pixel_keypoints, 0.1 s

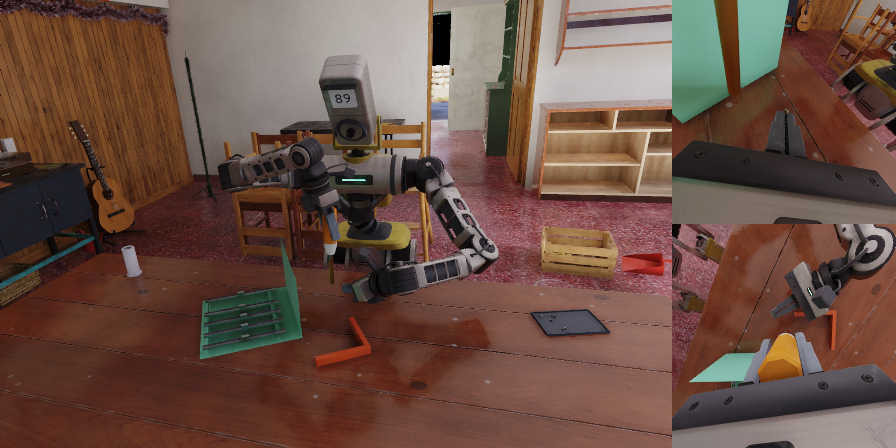R -11 21 1051, 27 87 41, 43 27 -86, 33. L 32 171 1142, -59 21 78, 73 -30 62, 2. Base. Camera 1417, -6 -93 -37

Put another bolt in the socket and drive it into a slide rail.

R486441526495499525503506535 L538598505509590500505594505
